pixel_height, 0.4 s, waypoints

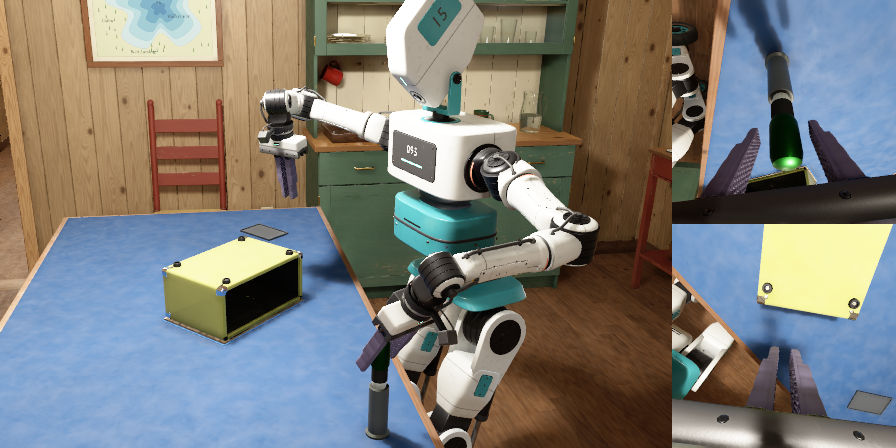R -121 533 1800, 10 98 15, -82 0 57, 15. L 87 663 1151, -36 84 41, -76 0 -65, 66. Base. Camera 829, 0 33 95, 100 -1 0

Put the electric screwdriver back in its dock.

R289192296 L389336220 B500500500
